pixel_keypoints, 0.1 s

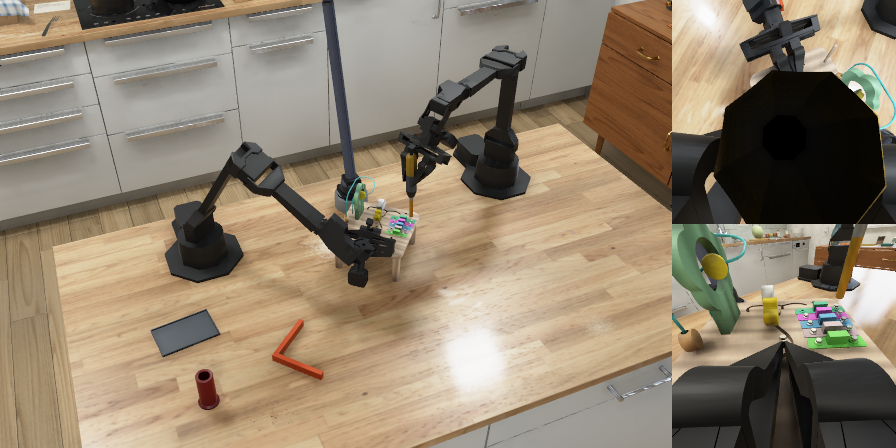R 105 21 1891, 33 -25 91, 94 20 -28, 2. L 192 -114 1837, -33 88 33, -66 -47 58, 28. Camera 1310, -1 -78 -63

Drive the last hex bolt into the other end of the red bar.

R525532501535509499540510501 L590369500567428498579438501
